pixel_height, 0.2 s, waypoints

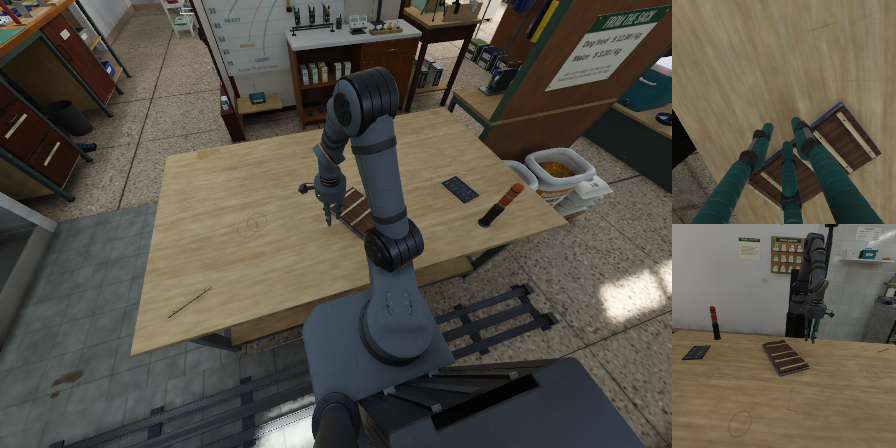R -18 691 498, 0 100 0, -68 0 73, 34. Base. Camera 799, 0 83 56, 100 0 0

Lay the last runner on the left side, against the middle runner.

R319222106500500500500 B500500500
